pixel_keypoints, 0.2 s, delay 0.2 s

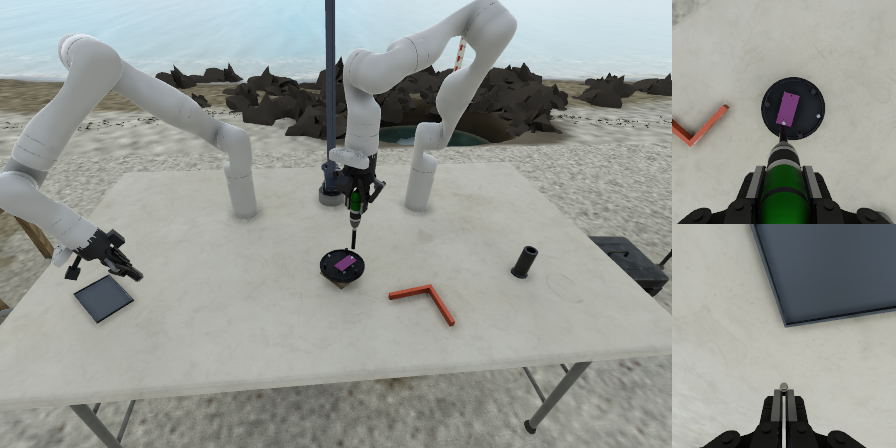R -544 132 876, 43 67 61, -56 -33 76, 2. L 52 -54 825, -3 78 62, -87 -33 37, 30. Camera 741, 2 -78 -62

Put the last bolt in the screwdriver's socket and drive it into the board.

R283533494326568500324569490 L523402499516464493523468506
